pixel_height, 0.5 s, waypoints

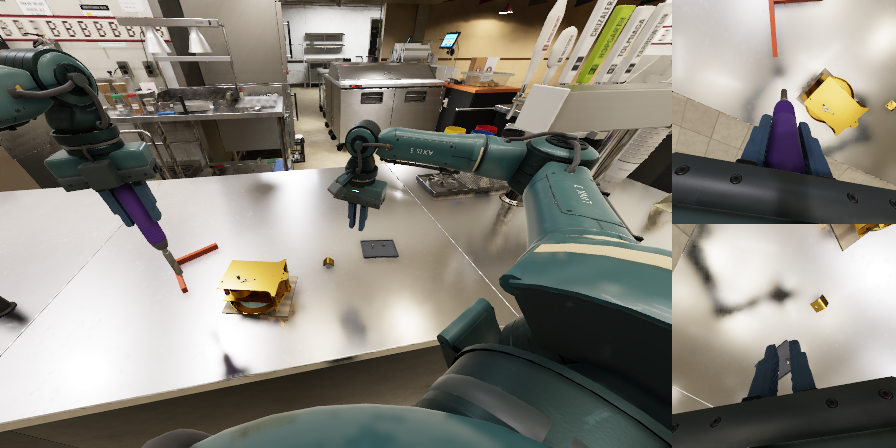R 54 346 444, 0 100 -1, -90 0 44, 14. L -351 239 329, 0 100 0, 91 0 41, 30. Base. Head -34 38. Camera 526, 0 62 79, 100 0 0

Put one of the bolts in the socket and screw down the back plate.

R357223180500500500500 L141214289500500500485 B476446500 E501500
